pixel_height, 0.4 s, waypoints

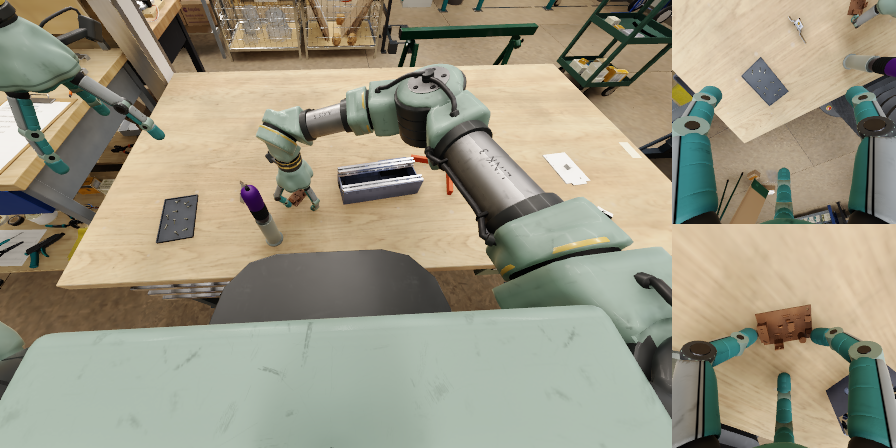R -98 543 389, 6 100 2, 94 -7 33, 69, tips 0 -43 147, 37 21 147, -37 21 147. L -389 258 320, 0 100 0, 100 0 5, 142, tips 0 82 147, 71 -41 147, -71 -41 147. Base. Camera 562, 0 87 49, 100 0 0

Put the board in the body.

R301198019500500500494t500503499i497498499m503498499 B500500500
